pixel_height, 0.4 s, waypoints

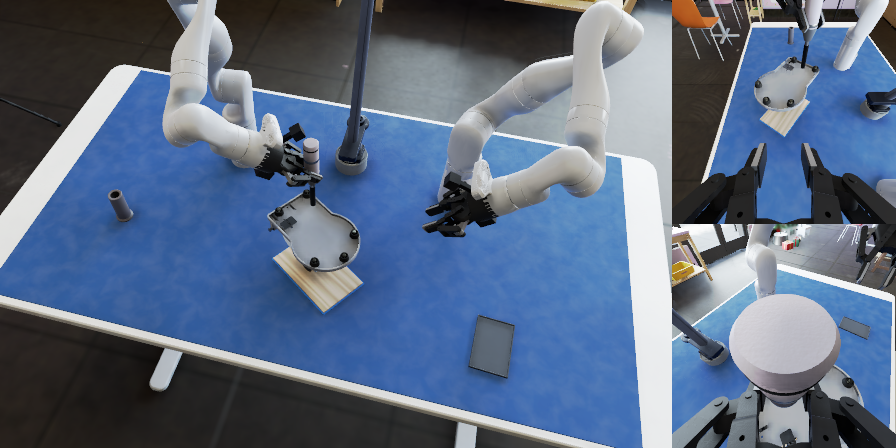R -44 953 842, 74 64 21, 27 -1 -96, 35. L 230 959 714, -70 70 17, 24 0 97, 39. Camera 1309, 1 81 59, 100 -2 0

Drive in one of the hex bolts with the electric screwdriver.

R302151358500500500465 L434217350500500500500
